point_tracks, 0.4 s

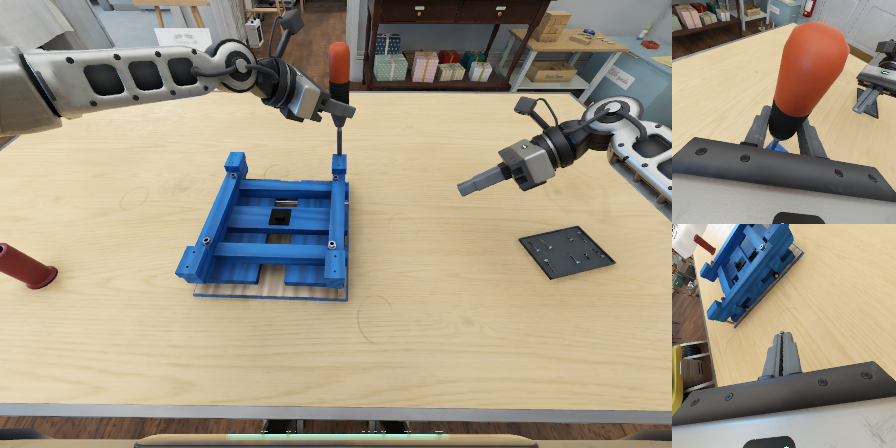R 247 -68 495, -76 39 52, 35 -43 83, 2. L 11 -225 496, 76 -4 65, 50 68 -54, 36. Base. Head 0 52. Camera 457, 0 -62 -79
0: (538.5, 154.3, 0.433)
1: (465.3, 189.0, 0.486)
2: (464.5, 185.5, 0.504)
10: (285.6, 86.0, 0.418)
11: (348.7, 111.6, 0.481)
12: (333.6, 98.8, 0.511)
base: (0.000, 0.000, 0.000)
head: (0.001, 0.909)

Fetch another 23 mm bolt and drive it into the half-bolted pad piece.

0: (488.9, 157.0, 0.463)
1: (420.1, 176.1, 0.489)
2: (418.6, 171.1, 0.504)
10: (286.2, 88.7, 0.422)
11: (347.2, 113.0, 0.488)
12: (334.9, 102.4, 0.513)
